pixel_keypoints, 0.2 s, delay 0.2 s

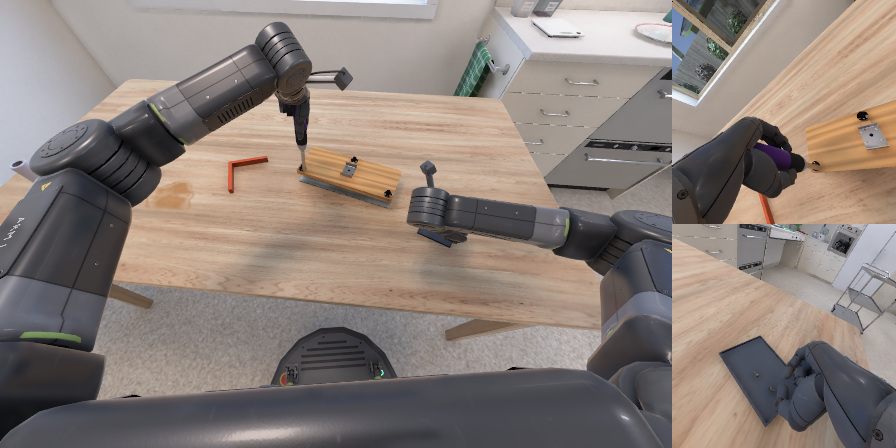R 285 8 622, 3 25 97, 100 2 -3, 1, tips 18 35 106, 18 59 108, 7 43 74, -10 40 66, -21 39 60. L -90 -244 584, -11 55 83, 0 83 -55, 23, tips 15 -27 124, 23 -64 125, 6 -65 124, -10 -43 56, -22 -42 51. Base. Head -3 53. Camera 563, 0 -54 -84

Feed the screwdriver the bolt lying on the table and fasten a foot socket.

R624484502596503501607503501t500500500i500500500m500500500r500500500l500500500 L463292521465368527465361506t502471489i498513496m500513495r500501500l500500500 B500500500
